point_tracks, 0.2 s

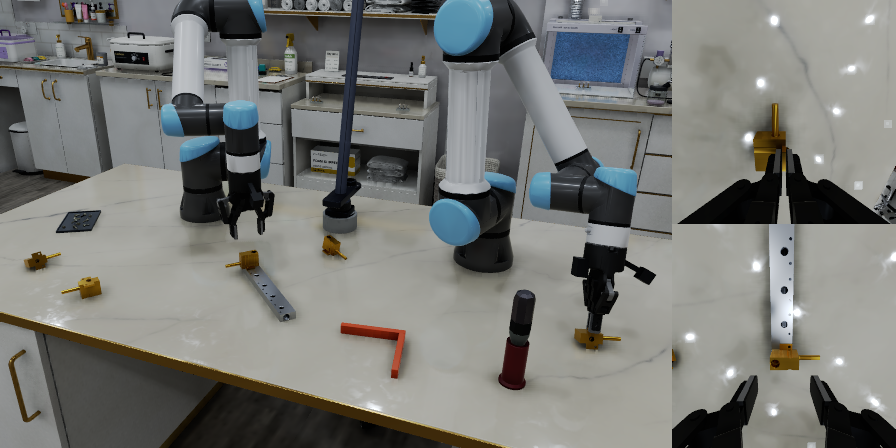R -212 10 1383, -1 92 39, -90 17 -41, 57. L 510 188 1137, -11 99 9, -8 8 -99, 4. Camera 674, 1 -92 -39
0: (243.6, 179.5, 1.336)
1: (261.6, 224.3, 1.399)
2: (231.0, 229.8, 1.367)
10: (602.8, 258.7, 1.126)
11: (596.0, 320.2, 1.126)
12: (591.7, 317.2, 1.149)

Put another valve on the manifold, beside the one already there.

0: (243.8, 179.2, 1.336)
1: (261.8, 224.2, 1.398)
2: (231.1, 229.6, 1.367)
10: (603.1, 257.8, 1.126)
11: (595.9, 319.2, 1.126)
12: (592.2, 316.7, 1.146)
